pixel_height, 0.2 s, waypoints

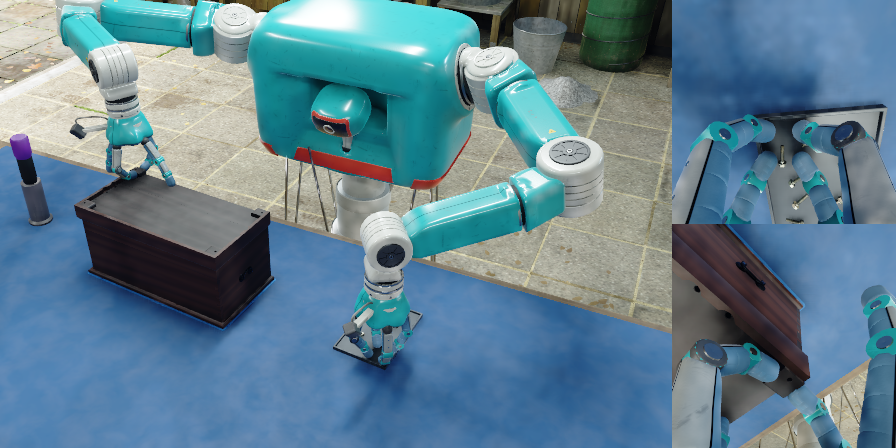R -371 693 1184, 7 100 -5, 49 1 87, 14, tips 0 -14 110, 76 0 122, 0 13 110, -78 0 121. L 75 821 848, 0 100 0, -98 0 -18, 22, tips 0 18 124, 18 0 123, 0 -17 123, -18 0 123. Base. Camera 837, 0 56 83, 100 0 0

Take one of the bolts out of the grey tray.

R138174142501500501498t500499500i500500500m500501500r500500501 L380349014500500500491t500495500i496500501m500504500r505500500 B500500500
